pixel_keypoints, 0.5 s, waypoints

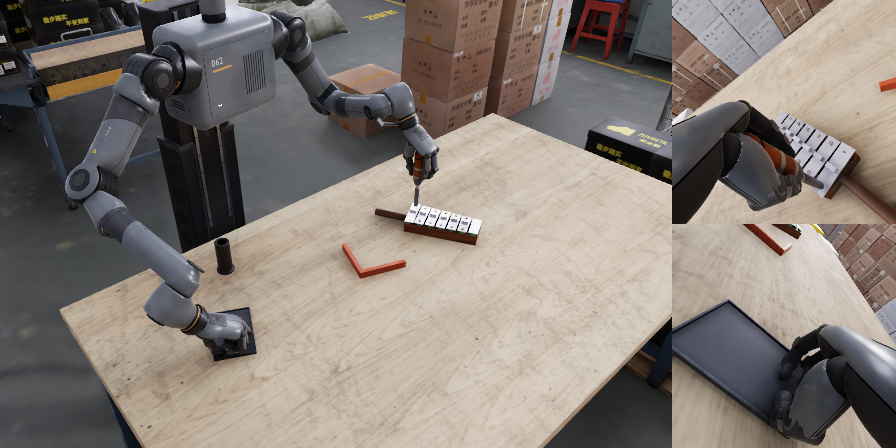R -239 286 1284, 3 80 60, 95 -20 22, 3, tips 17 32 107, 25 60 109, 6 44 75, -13 41 67. L 234 -143 1606, -1 79 61, -75 -41 52, 21, tips 17 -26 123, 25 -63 125, 6 -65 125, -14 -43 56. Base. Camera 991, -1 -81 -59

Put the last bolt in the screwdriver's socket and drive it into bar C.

R387631500391688501398685499t500501500i500500500m500500500r500500500 L585368500577421497585426502t504466486i500515495m500517492r500500500 B500500500
